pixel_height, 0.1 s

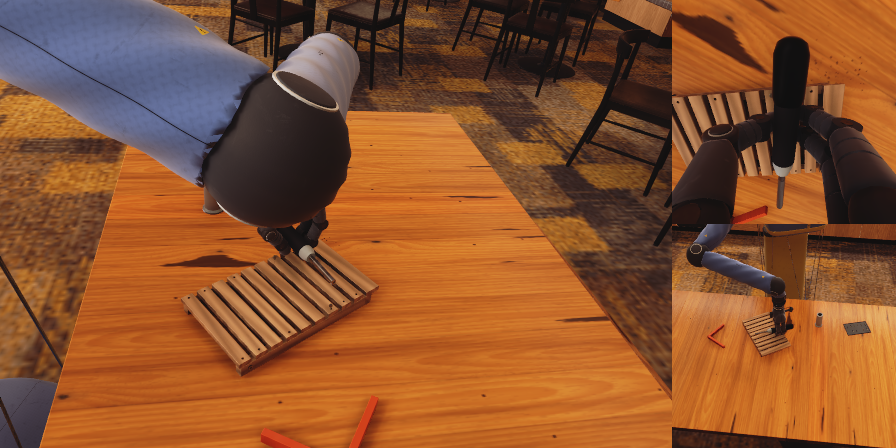R -21 629 795, 0 100 0, 83 0 55, 5, tips 0 -15 176, 15 13 178, -15 12 178. Base. Camera 708, 6 58 81, 100 -10 0

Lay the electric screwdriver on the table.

R291242081500500500496t500502499i500498499m500499499
